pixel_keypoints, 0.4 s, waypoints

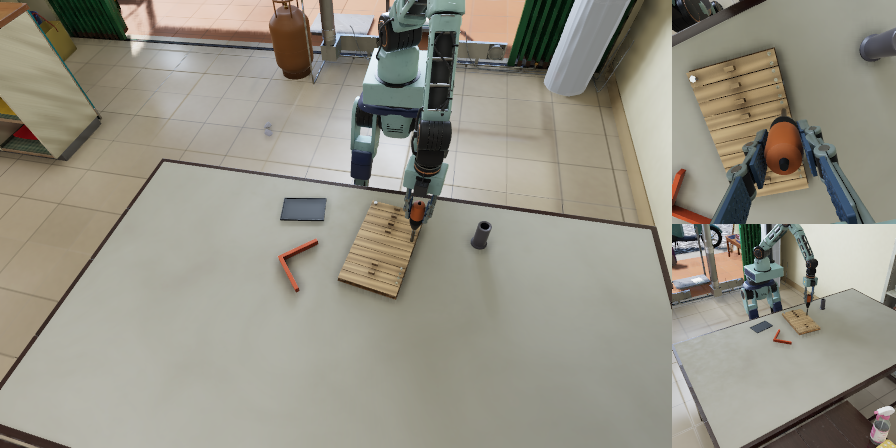R 226 -29 1088, 4 59 81, 93 27 -24, 37. Base. Camera 1025, -8 -60 -80

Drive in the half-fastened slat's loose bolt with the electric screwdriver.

R609450489584484489600494498
